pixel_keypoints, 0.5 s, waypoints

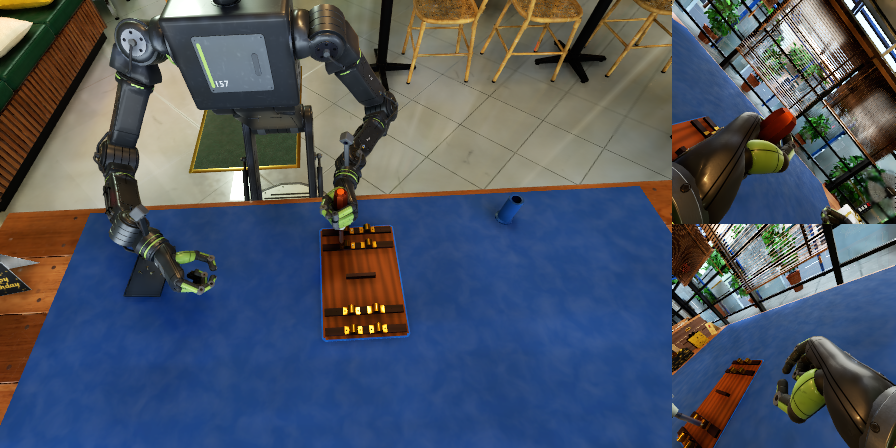R -269 113 763, 91 12 40, 12 84 -52, 2, tips 18 35 107, 18 60 108, 7 44 74, -10 40 66, -21 39 60. L -38 -6 739, -74 55 -38, -67 -56 50, 0, tips 35 -64 102, 20 -37 68, 5 -36 68, -9 -32 64, -21 -30 62. Base. Camera 824, -2 -53 -85

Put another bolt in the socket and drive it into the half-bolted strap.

R324567500382564502382581498t500499500i500500500m500500500r500500500l500500499 L521458513479496514485503514t500498499i501490490m500490491r499488489l499489485 B500500500
